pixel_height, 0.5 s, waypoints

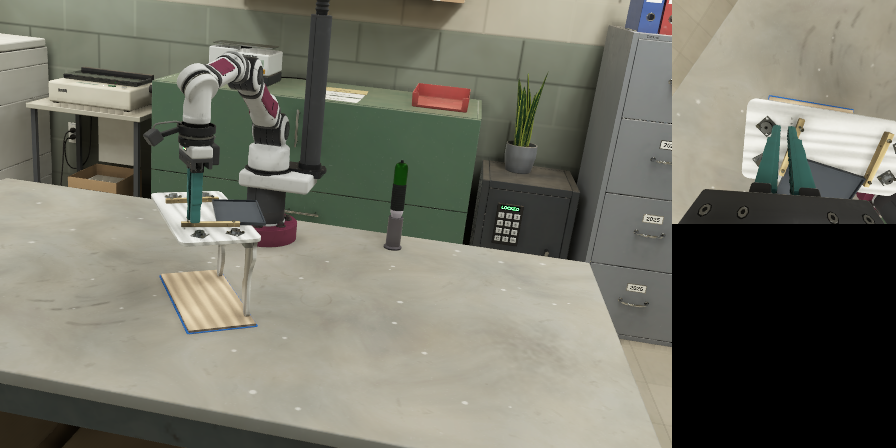R -228 446 1310, 0 100 1, -46 -1 89, 10. Camera 669, 3 32 95, 100 -9 0

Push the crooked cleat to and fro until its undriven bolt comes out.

R193213224500592500501
